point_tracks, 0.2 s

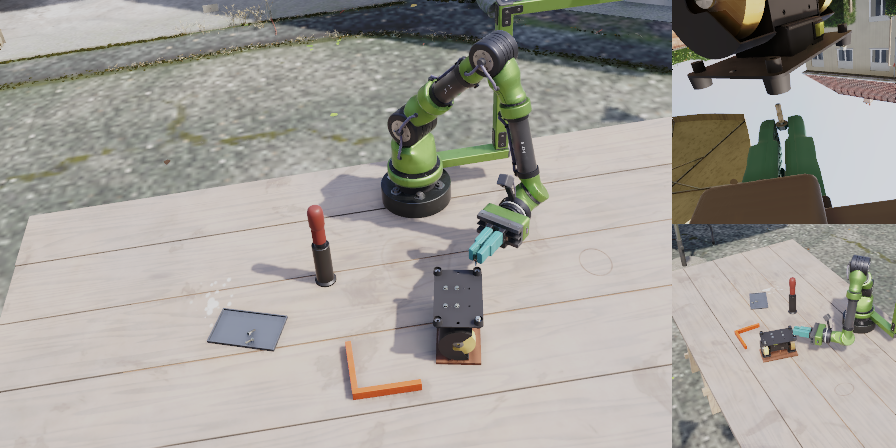R 279 57 1548, -62 57 -54, 78 34 -52, 8. Camera 1210, -11 -76 -64
0: (507.7, 217.6, 1.613)
1: (470.9, 249.7, 1.555)
2: (483.4, 254.9, 1.540)

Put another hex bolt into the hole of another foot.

0: (507.6, 218.4, 1.615)
1: (472.7, 251.3, 1.556)
2: (481.7, 255.1, 1.545)
